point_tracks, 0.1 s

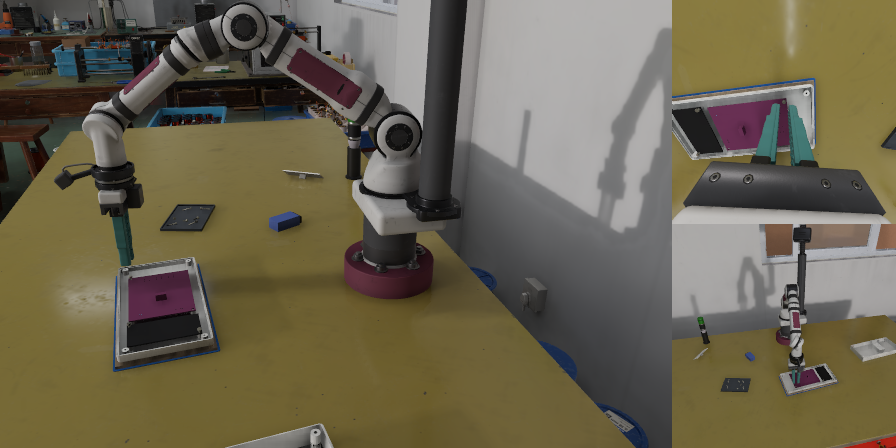R -380 58 1032, -1 92 40, -10 -40 91, 12. Camera 1303, 0 -91 -41
0: (115.9, 193.3, 0.983)
1: (123.7, 259.2, 1.017)
2: (127.8, 251.2, 1.046)

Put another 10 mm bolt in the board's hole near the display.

0: (114.8, 190.3, 0.980)
1: (123.1, 256.3, 1.015)
2: (127.2, 248.3, 1.044)
